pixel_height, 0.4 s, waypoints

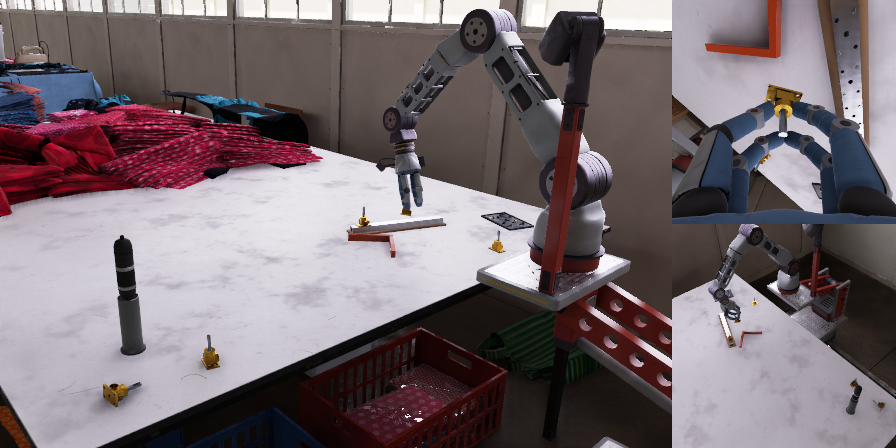R 236 532 1727, 17 94 -29, -3 30 95, 16, tips 19 -16 146, 18 16 147, -18 7 143, -18 -7 143. Base. Camera 635, 1 33 94, 100 -2 0

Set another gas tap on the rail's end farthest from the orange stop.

R422196112510547481486t500509497i499486494m500498499r500502499 B500500500
